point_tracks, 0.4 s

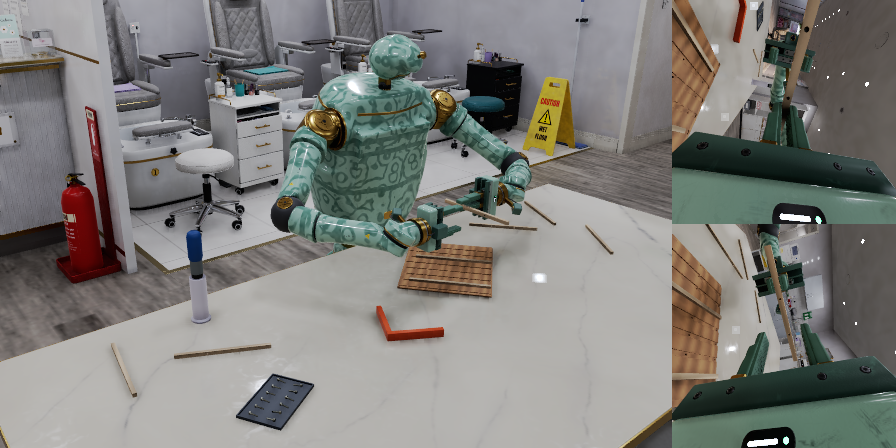R 307 -14 1699, 79 -23 56, 0 -92 -38, 46. L 337 -52 1786, -79 23 -56, 0 -93 -38, 9. Base. Camera 816, 0 -93 -38
0: (421.4, 228.8, 1.631)
1: (454.4, 229.5, 1.712)
2: (456.1, 205.5, 1.686)
10: (490.2, 194.4, 1.854)
11: (461.0, 198.7, 1.781)
12: (460.3, 208.7, 1.792)
base: (0.000, 0.000, 0.000)

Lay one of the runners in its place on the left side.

0: (425.0, 227.5, 1.638)
1: (457.7, 227.0, 1.717)
2: (459.3, 205.5, 1.694)
10: (490.2, 194.4, 1.854)
11: (460.9, 200.2, 1.782)
12: (460.4, 207.2, 1.790)
